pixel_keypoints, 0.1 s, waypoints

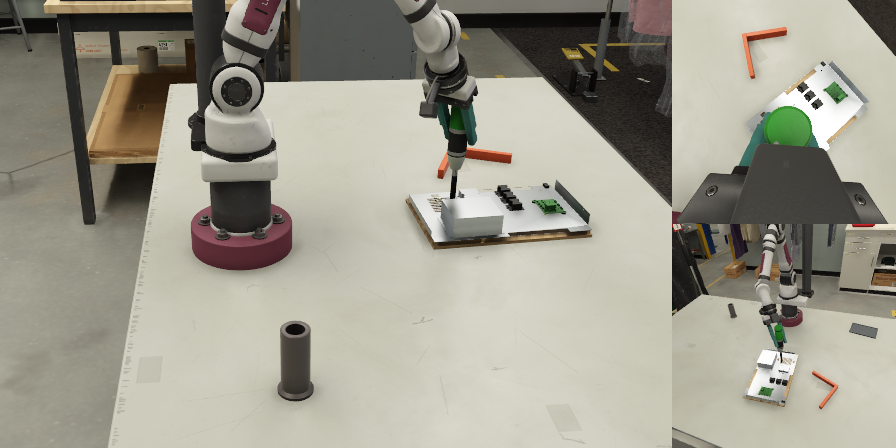R 219 -157 1551, 26 58 78, 83 27 -48, 33. Camera 1496, 2 -88 -47

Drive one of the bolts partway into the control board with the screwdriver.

R612295500611362498633370502
